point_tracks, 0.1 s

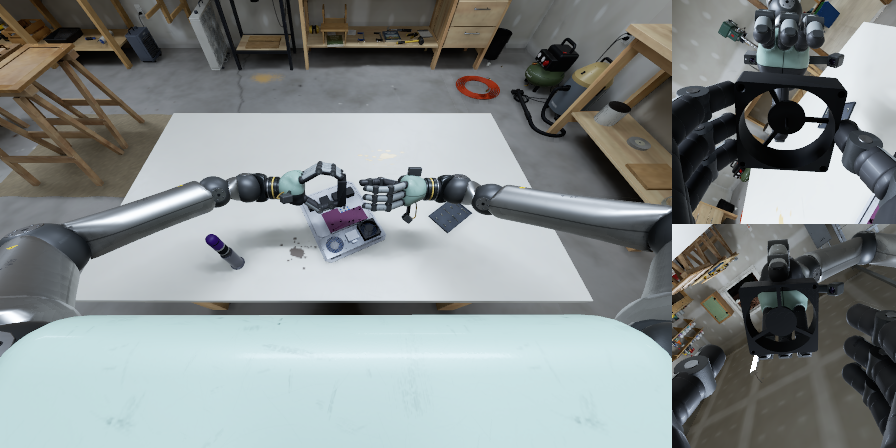R 82 -90 587, -100 0 1, 0 50 -86, 83, tips 0 -51 145, 23 50 147, 0 49 147, -23 50 146. L 1 -92 588, 100 1 1, -1 87 50, 63, tips 0 43 145, 23 -38 147, 0 -38 147, -23 -38 147. Base. Head 0 60. Camera 755, 0 -50 -87
0: (412.1, 188.4, 0.586)
1: (364.1, 181.7, 0.631)
2: (368.7, 196.4, 0.542)
3: (0.000, -0.051, 0.145)
4: (0.023, 0.050, 0.147)
5: (0.000, 0.049, 0.147)
6: (-0.023, 0.050, 0.146)
10: (289.7, 187.3, 0.587)
11: (335.3, 202.4, 0.609)
12: (335.7, 172.3, 0.568)
13: (0.000, 0.043, 0.145)
14: (0.023, -0.038, 0.147)
15: (0.000, -0.038, 0.147)
16: (-0.023, -0.038, 0.147)
base: (0.000, 0.000, 0.000)
head: (-0.002, 1.049)

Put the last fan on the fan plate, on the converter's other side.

0: (411.3, 188.6, 0.587)
1: (363.3, 181.8, 0.631)
2: (368.0, 196.5, 0.542)
4: (0.023, 0.049, 0.147)
10: (289.8, 187.3, 0.587)
11: (335.4, 199.9, 0.605)
12: (335.7, 175.1, 0.571)
13: (0.000, 0.033, 0.144)
14: (0.023, -0.032, 0.146)
15: (0.000, -0.033, 0.146)
16: (-0.023, -0.033, 0.146)
